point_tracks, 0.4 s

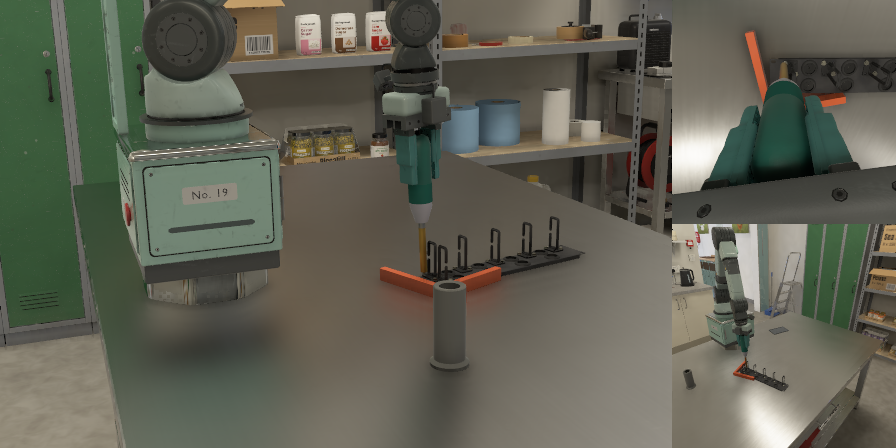R 124 -76 1331, 7 96 28, 76 -23 61, 36. Camera 449, -3 -96 -26
0: (414.9, 91.1, 1.297)
1: (405.3, 175.5, 1.314)
2: (431.6, 168.1, 1.348)

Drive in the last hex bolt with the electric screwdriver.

0: (414.6, 94.6, 1.299)
1: (407.7, 178.1, 1.319)
2: (429.1, 171.7, 1.347)
